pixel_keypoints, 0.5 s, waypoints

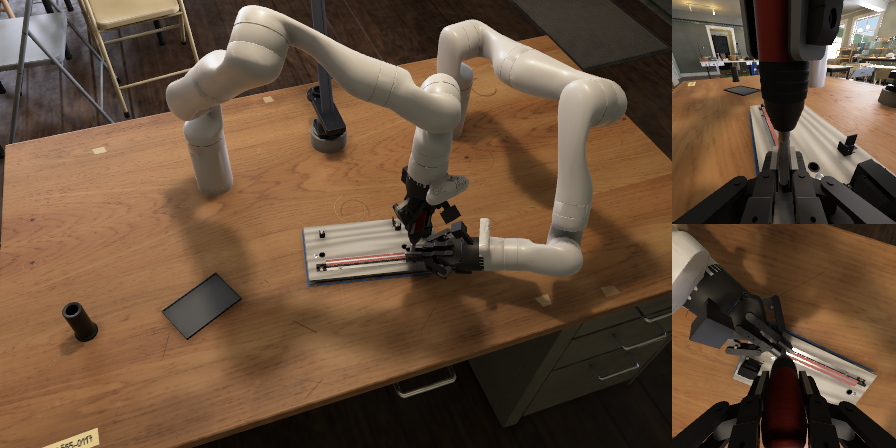R 174 -9 1222, -1 63 77, -84 41 -34, 32. L 183 65 1311, -95 0 30, 20 -76 62, 9. Camera 1109, 0 -63 -77

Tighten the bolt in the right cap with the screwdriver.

R588435502583488499579498504 L634533509580535499580546503
